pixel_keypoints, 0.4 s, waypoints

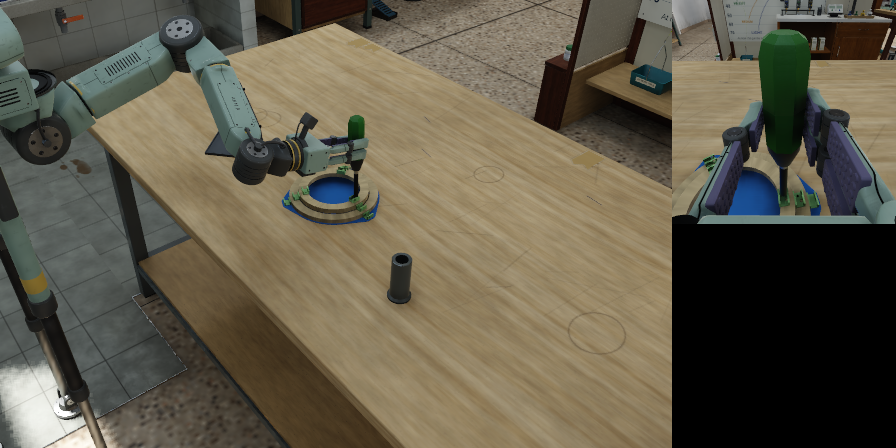R 37 -169 1424, 80 -20 56, 57 50 -65, 33. Base. Camera 927, 0 -78 -62

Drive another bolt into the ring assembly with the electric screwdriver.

R471392501511376499522387505 B500500500
